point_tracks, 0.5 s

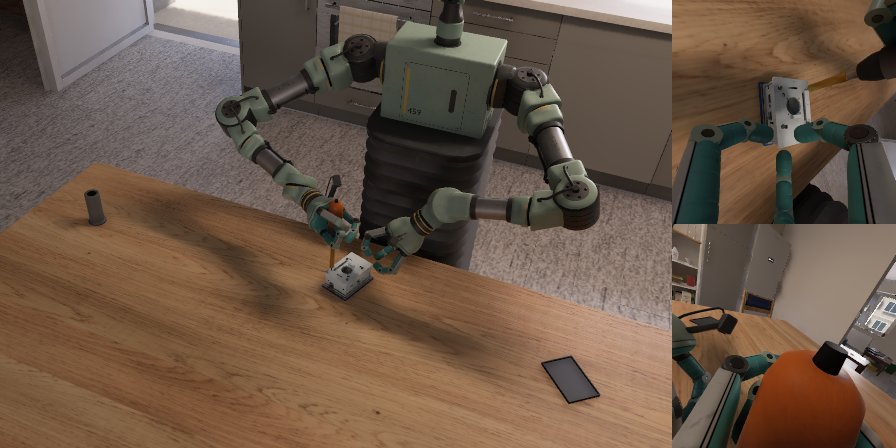R 30 36 1511, 51 53 -68, -86 40 -33, 1, tips 0 0 136, -16 -16 78, 1 -1 85. L 88 88 1645, -70 55 46, -71 -63 -32, 26, tips 0 21 133, 18 -11 133, -19 -11 133. Base. Camera 1158, 4 -79 -61
0: (321.9, 211.5, 1.593)
1: (352.1, 237.1, 1.515)
2: (344.3, 240.8, 1.508)
3: (0.000, 0.000, 0.136)
4: (-0.016, -0.016, 0.078)
5: (0.001, -0.001, 0.085)
10: (407.7, 232.1, 1.590)
11: (364.5, 253.2, 1.638)
12: (377.6, 264.7, 1.653)
13: (0.000, 0.021, 0.133)
14: (0.018, -0.011, 0.133)
15: (-0.019, -0.011, 0.133)
base: (0.000, 0.000, 0.000)

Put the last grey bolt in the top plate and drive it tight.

0: (322.0, 211.3, 1.592)
1: (352.7, 236.8, 1.514)
2: (344.1, 240.8, 1.506)
4: (0.019, 0.004, 0.021)
5: (-0.013, 0.014, 0.019)
10: (407.7, 232.0, 1.591)
11: (364.5, 253.1, 1.638)
12: (377.6, 264.6, 1.653)
13: (0.000, 0.020, 0.133)
14: (0.017, -0.010, 0.133)
15: (-0.018, -0.010, 0.133)
